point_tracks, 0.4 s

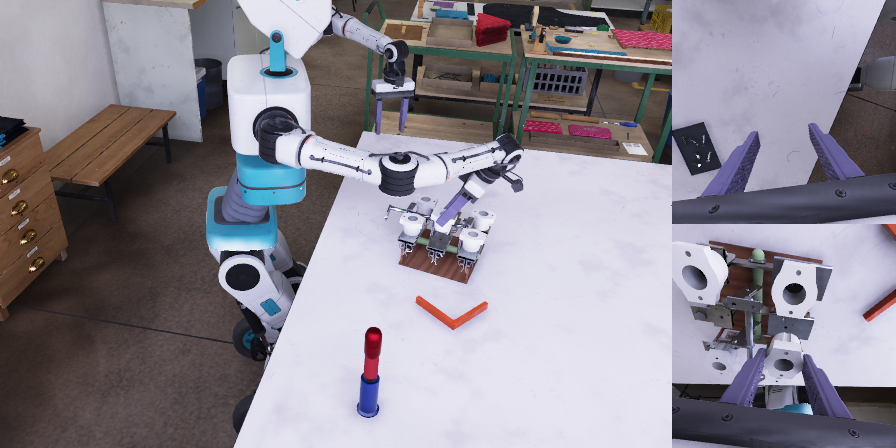R 293 -23 1634, -47 61 64, -41 49 -77, 52. L 177 -314 2010, -3 84 55, -96 12 -24, 72. Base. Camera 1041, 2 -83 -55
0: (471.4, 185.6, 1.557)
1: (447.8, 208.3, 1.662)
2: (440.4, 221.2, 1.606)
10: (391.5, 93.5, 1.944)
11: (375.3, 129.2, 1.999)
12: (401.5, 126.9, 2.021)
base: (0.000, 0.000, 0.000)

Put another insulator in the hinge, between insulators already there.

0: (469.1, 195.3, 1.573)
1: (445.5, 217.9, 1.674)
2: (439.0, 229.2, 1.627)
10: (391.4, 93.6, 1.944)
11: (375.2, 129.3, 1.999)
12: (401.5, 127.0, 2.021)
